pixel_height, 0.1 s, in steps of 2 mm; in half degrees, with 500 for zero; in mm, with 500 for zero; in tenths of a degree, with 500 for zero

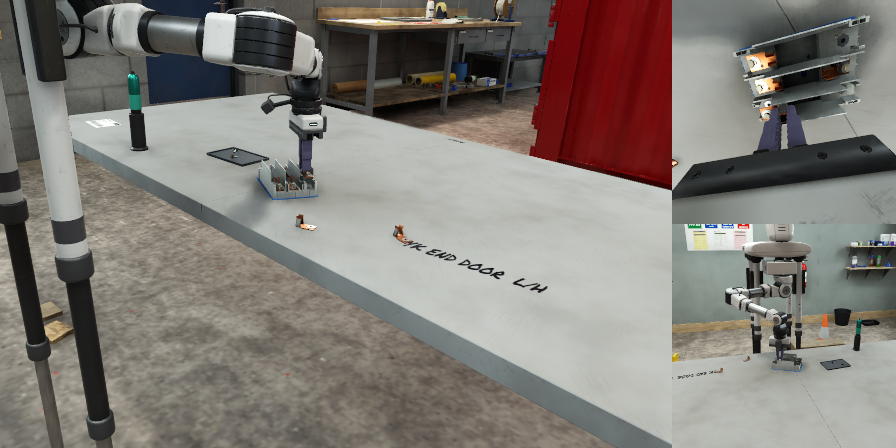R -55 387 1292, 1 100 0, -33 0 94, 9. Base. Camera 1210, 2 38 92, 100 -4 0

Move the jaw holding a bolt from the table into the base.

R303166409500500500491 B500500500
